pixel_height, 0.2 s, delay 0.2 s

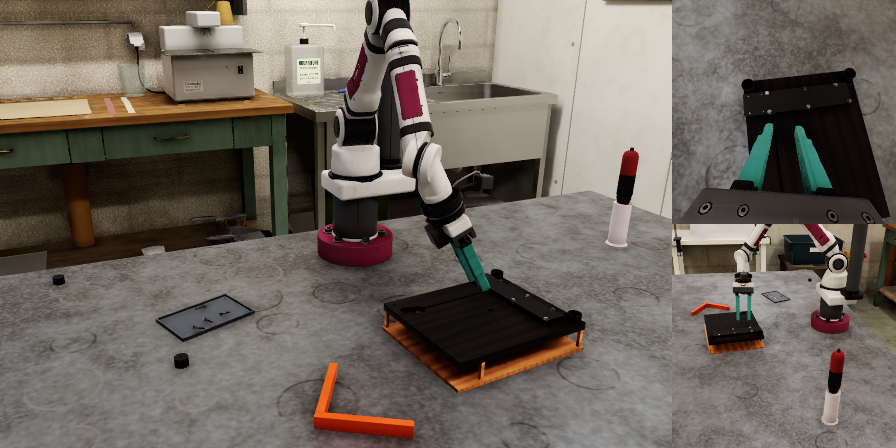R 242 448 961, 45 89 12, 25 0 -97, 31. Camera 537, 0 34 94, 100 0 0

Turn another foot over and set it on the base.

R439299083496515521505
